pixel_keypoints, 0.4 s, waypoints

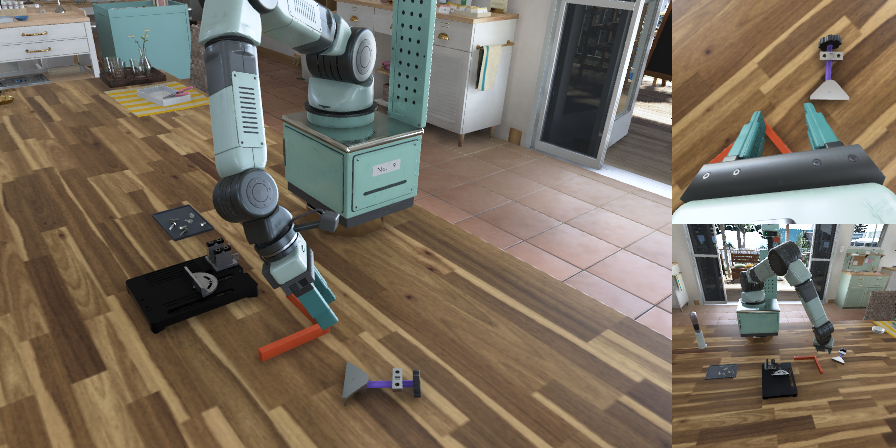R -16 134 869, 51 78 36, 6 39 -92, 55. Camera 613, 1 -88 -47

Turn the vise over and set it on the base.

R491624420548676414546729411
